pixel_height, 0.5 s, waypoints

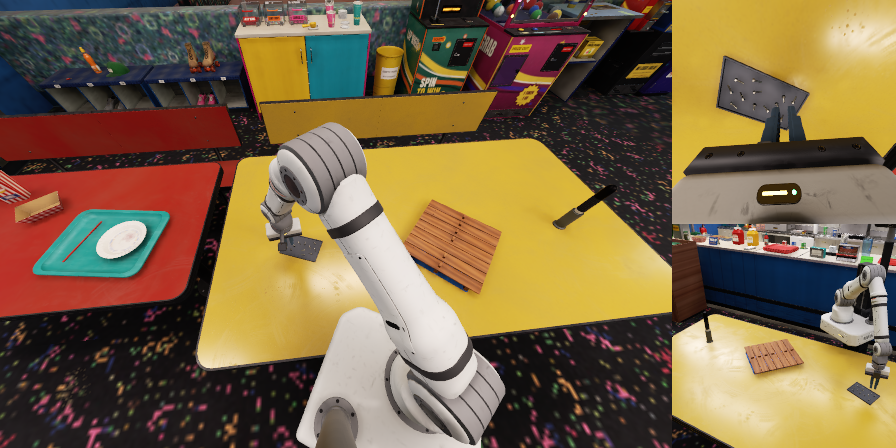R -176 721 425, -3 100 9, -97 0 -24, 11. Base. Head 22 55. Camera 785, 0 82 57, 100 0 0

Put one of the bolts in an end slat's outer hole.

R290249013 B500500500 E500500
